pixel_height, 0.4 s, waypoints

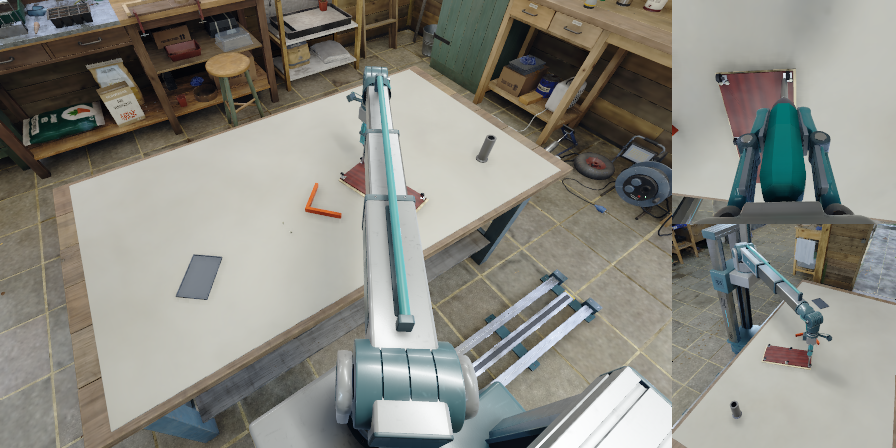R 113 753 977, -3 100 4, 68 0 73, 28. Base. Camera 902, 0 79 61, 100 0 0

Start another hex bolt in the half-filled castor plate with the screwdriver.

R366136150500500500472
